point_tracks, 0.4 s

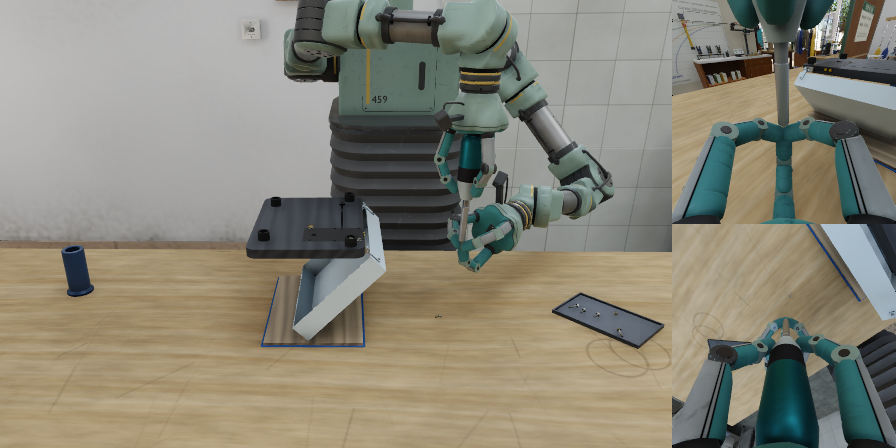R 217 -62 912, -1 94 34, -25 -33 91, 22, tips 0 -19 146, 20 12 147, -13 9 146. L 207 41 946, -73 32 -60, -63 -67 40, 0, tips 0 7 132, 6 -5 132, -7 -4 132. Base. Camera 515, -1 -93 -37
0: (476.3, 109.4, 0.872)
1: (475.9, 188.2, 0.893)
2: (463.7, 181.1, 0.932)
3: (0.000, -0.019, 0.146)
4: (0.020, 0.012, 0.147)
5: (-0.013, 0.009, 0.146)
10: (498.9, 224.5, 1.018)
11: (454.8, 243.6, 0.950)
12: (463.3, 251.8, 0.942)
13: (0.000, 0.007, 0.132)
14: (0.006, -0.005, 0.132)
15: (-0.007, -0.004, 0.132)
base: (0.000, 0.000, 0.000)

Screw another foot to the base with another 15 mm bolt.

0: (478.5, 110.3, 0.868)
1: (477.2, 186.9, 0.904)
2: (462.3, 182.9, 0.922)
3: (0.000, 0.007, 0.130)
4: (-0.012, -0.009, 0.123)
5: (0.016, -0.009, 0.123)
10: (499.0, 224.5, 1.018)
11: (454.7, 243.6, 0.950)
12: (463.3, 251.8, 0.942)
13: (0.000, 0.005, 0.131)
14: (0.001, -0.001, 0.128)
15: (-0.004, -0.002, 0.129)
